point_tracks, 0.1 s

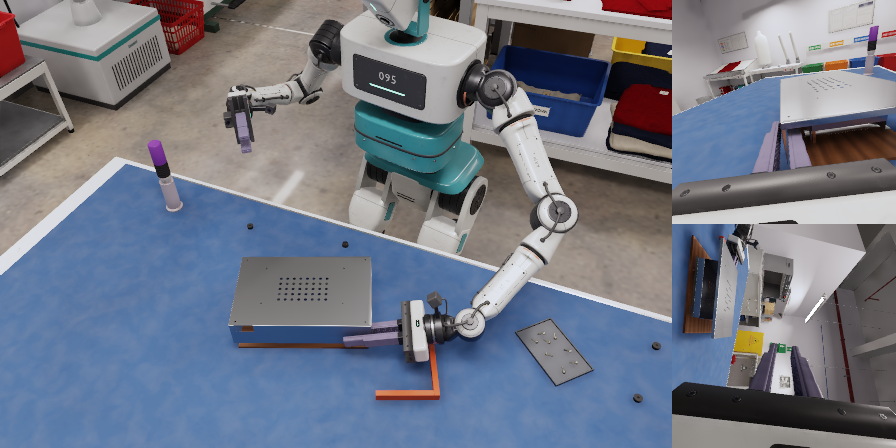R -222 -199 1415, 19 57 -80, -8 -80 -60, 24. L 29 246 1264, -98 13 18, 4 -69 72, 12. Base. Camera 1111, -5 -71 -70
0: (240.9, 120.1, 1.511)
1: (245.6, 149.3, 1.428)
2: (242.5, 133.3, 1.402)
10: (403.4, 330.6, 1.243)
11: (348.7, 329.8, 1.276)
12: (348.4, 342.1, 1.253)
base: (0.000, 0.000, 0.000)

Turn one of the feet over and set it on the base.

10: (413.0, 329.2, 1.235)
11: (358.7, 331.0, 1.274)
12: (358.6, 343.5, 1.251)
